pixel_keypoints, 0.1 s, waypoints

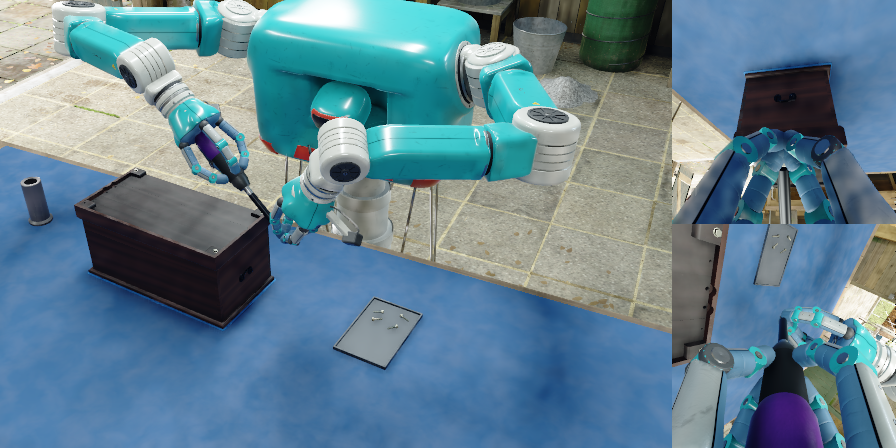R -164 -85 1136, 63 77 0, 27 -23 -94, 22, tips 0 -18 122, 18 0 122, 0 18 123, -18 0 122. L -78 15 1128, -41 53 74, 4 83 -56, 0, tips 0 6 124, 6 0 124, 0 -5 123, -5 0 123. Base. Camera 837, 0 -83 -56

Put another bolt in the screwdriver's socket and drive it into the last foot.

R350333499396426493400417505t500523486i466496476m501468477r534495474 L479449500450520500450504500t500483489i477500484m500521486r523500484 B500500500
